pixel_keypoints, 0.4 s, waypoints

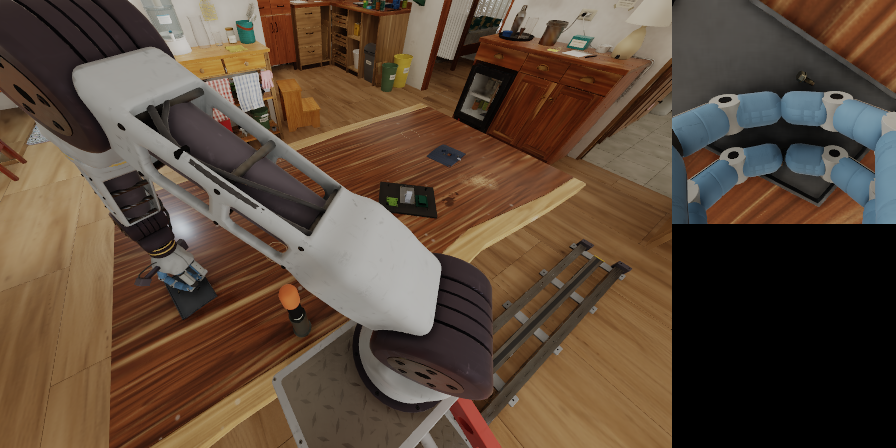R -431 175 659, -1 74 67, -97 -16 16, 0, tips 19 -8 130, 18 6 130, -18 8 131, -18 -9 131. Base. Head -34 50. Camera 1383, 0 -64 -77

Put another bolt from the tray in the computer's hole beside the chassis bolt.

R334548500358588499350586501t500496501i500506501m500504500r500497500 B500500500 E503500
